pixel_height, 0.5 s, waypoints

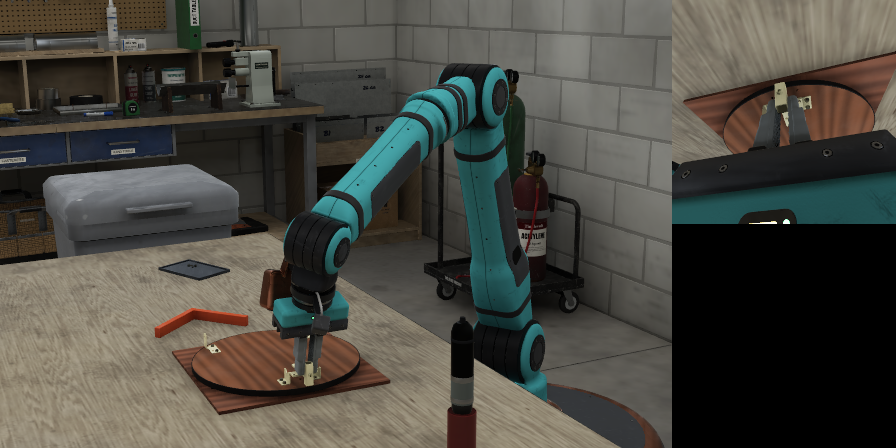R -59 588 1509, -11 97 24, -92 0 -40, 11. Camera 644, 0 23 97, 100 2 0

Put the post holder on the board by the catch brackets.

R305374039499500500489
